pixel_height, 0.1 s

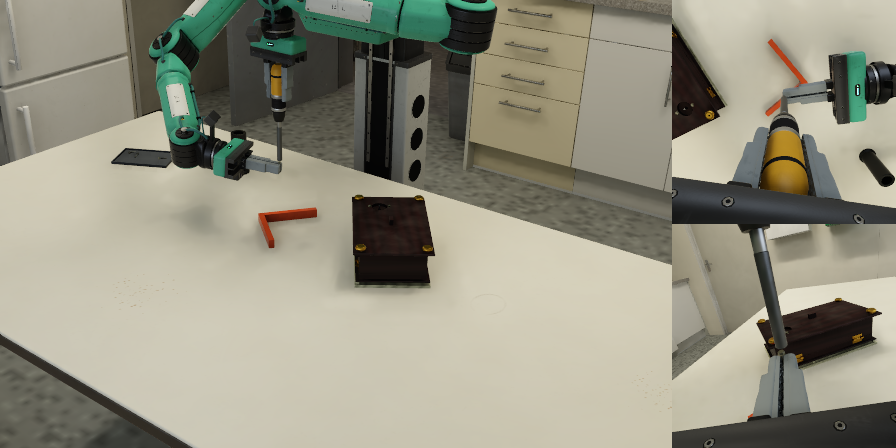R -124 720 1685, 95 9 -29, -29 0 -96, 2. L -112 554 1681, -1 100 0, -80 0 60, 30. Base. Camera 860, 0 45 89, 100 -1 0

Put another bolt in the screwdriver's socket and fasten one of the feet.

R274166140500500500498 L278093305500500500490 B500500500
